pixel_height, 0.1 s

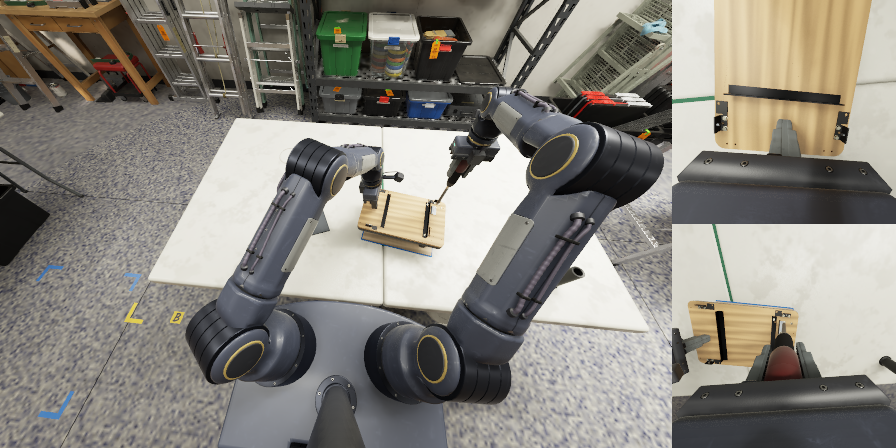R 382 518 508, 0 100 2, 100 1 -10, 35. L 145 685 506, 20 98 -6, -27 0 -96, 0. Base. Camera 798, 0 85 52, 100 0 0

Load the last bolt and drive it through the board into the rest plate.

R456172281500500500466 L374204113 B500500500
